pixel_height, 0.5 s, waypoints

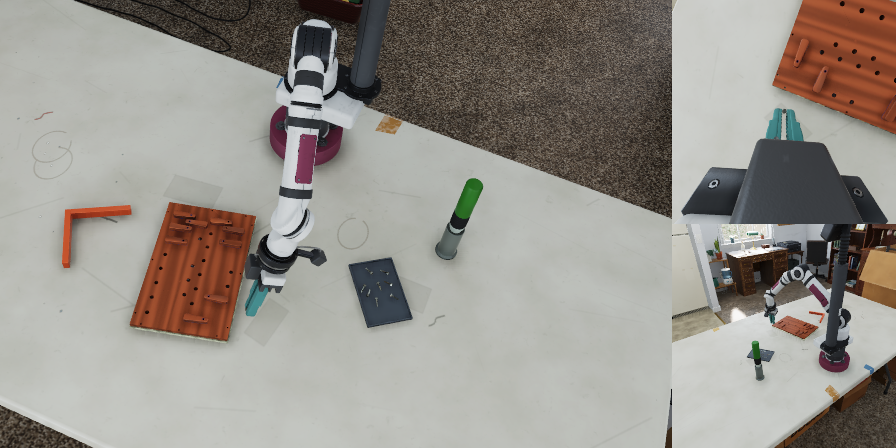R -33 1179 624, -26 95 -17, -16 13 98, 6. Camera 1255, 9 82 57, 99 -11 0

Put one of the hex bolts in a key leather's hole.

R208309058503493539494
